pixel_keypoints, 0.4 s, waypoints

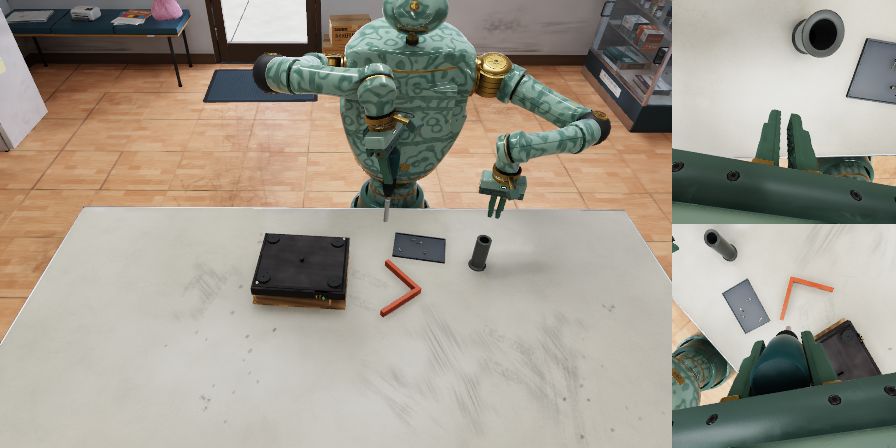R 127 -117 1096, 22 79 58, -44 61 -66, 37. L 433 -31 1308, 0 73 68, -96 -18 20, 9. Base. Camera 991, 0 -74 -68

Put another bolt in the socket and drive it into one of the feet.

R546352499558414496550431502 L666429500649480500662483499 B519395500
